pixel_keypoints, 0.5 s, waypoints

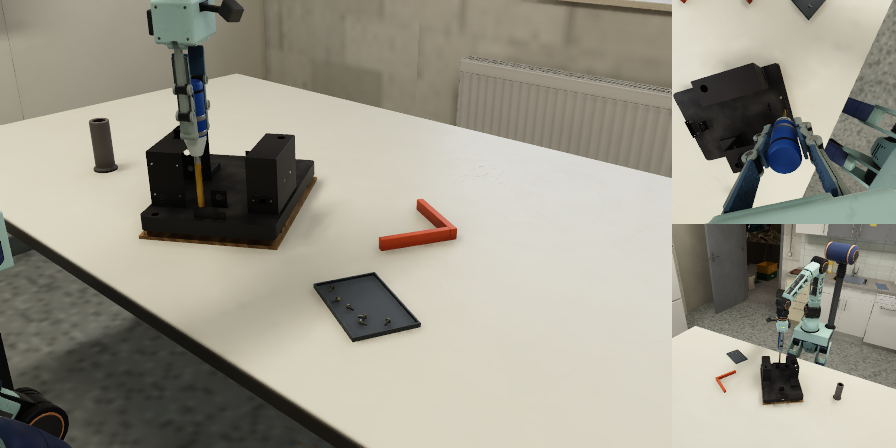R -215 -157 1087, 1 91 42, -18 42 -89, 36. Base. Camera 514, 0 -91 -42

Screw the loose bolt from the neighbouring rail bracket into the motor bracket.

R379203484388323470383328499 B500500500
